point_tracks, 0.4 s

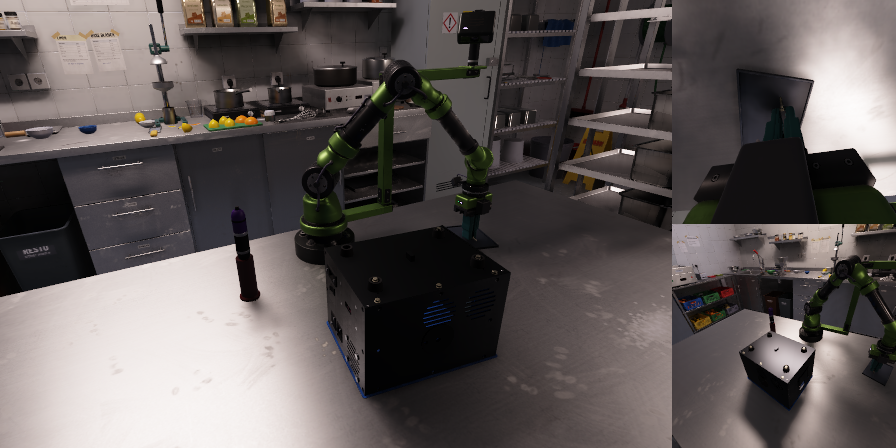R 385 28 1098, 3 91 42, -88 22 -41, 7. Camera 524, -3 -91 -42
0: (473.3, 193.7, 1.048)
1: (471.7, 231.6, 1.104)
2: (464.8, 233.8, 1.093)

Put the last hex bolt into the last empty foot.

0: (478.1, 176.6, 0.994)
1: (472.5, 217.2, 1.052)
2: (465.2, 218.4, 1.044)
